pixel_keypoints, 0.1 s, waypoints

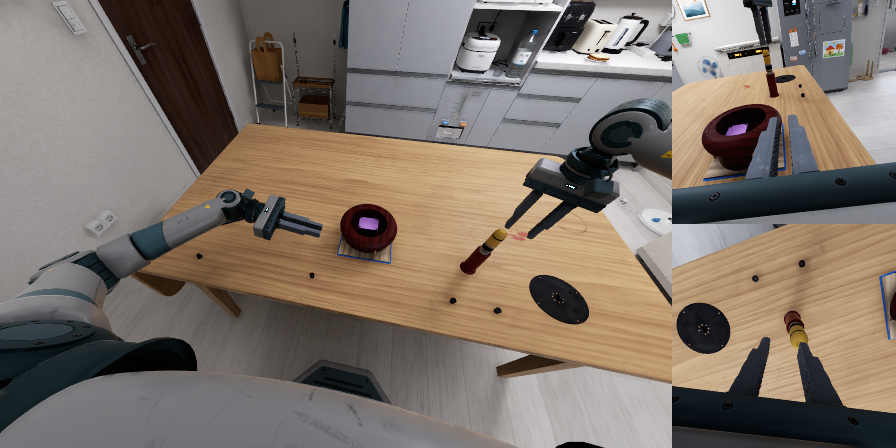R 460 9 555, -1 63 78, -79 -49 38, 40. L -55 18 656, 96 28 4, -20 77 -61, 14. Base. Camera 1432, 0 -63 -78

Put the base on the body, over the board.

R747457466720523463689499480 L441490499479514500482501500 B499501500
